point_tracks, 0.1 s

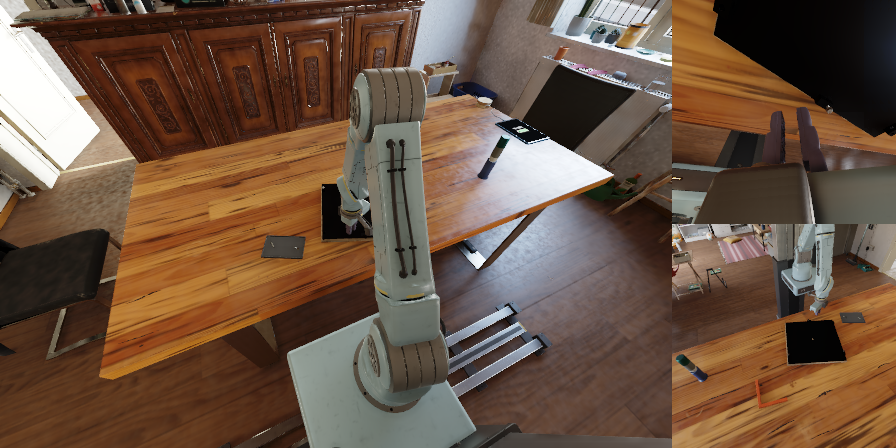R 48 20 836, 0 65 76, 66 -58 49, 13. Base. Camera 737, 0 -64 -77
0: (350.7, 204.2, 0.744)
1: (345.9, 231.6, 0.828)
2: (352.0, 225.9, 0.844)
base: (0.000, 0.000, 0.000)

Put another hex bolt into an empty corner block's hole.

0: (347.1, 204.0, 0.745)
1: (343.2, 232.0, 0.827)
2: (350.5, 227.1, 0.840)
